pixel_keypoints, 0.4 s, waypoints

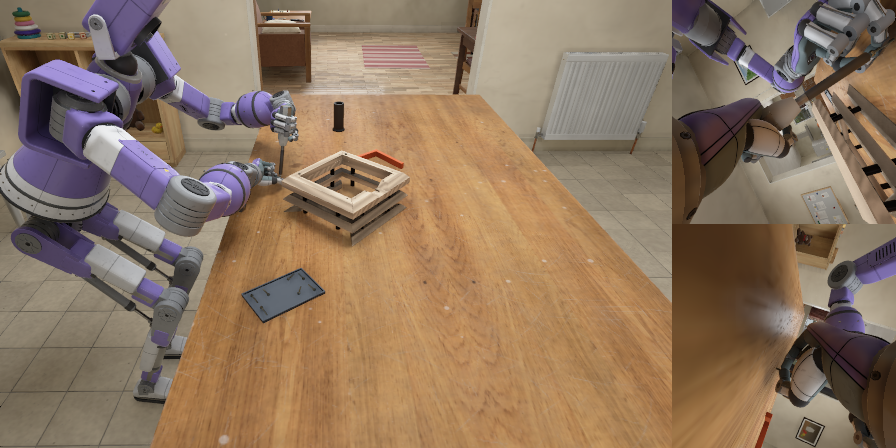R -164 -138 1328, 78 6 62, -53 -44 72, 0, tips 18 39 106, 19 52 108, 7 45 63, -10 43 56. L -100 -254 1222, 72 43 -54, 67 -27 69, 0, tips 36 -65 102, 20 -37 69, 5 -36 68, -10 -32 64. Base. Camera 638, 1 -83 -56

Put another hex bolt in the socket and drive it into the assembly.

R410423501447432501444429501t500504498i501495497m500500500r500500500 L436346500466364500461366500t499496498i502493487m501490489r499489487
